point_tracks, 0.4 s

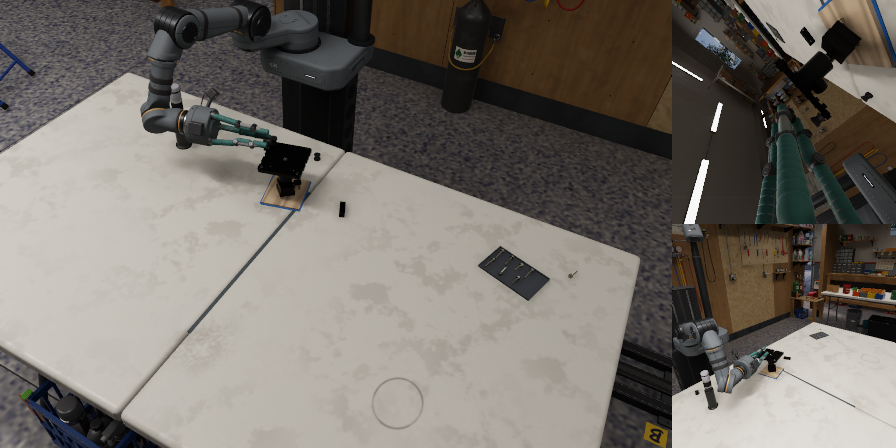R -188 -225 1522, 97 20 -10, -7 68 73, 23. Base. Camera 1098, 4 -71 -71
0: (219.1, 128.1, 1.535)
1: (262.8, 130.1, 1.507)
2: (263.2, 143.2, 1.538)
base: (0.000, 0.000, 0.000)

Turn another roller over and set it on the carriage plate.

0: (222.4, 138.6, 1.549)
1: (265.6, 143.3, 1.526)
2: (265.9, 149.4, 1.540)
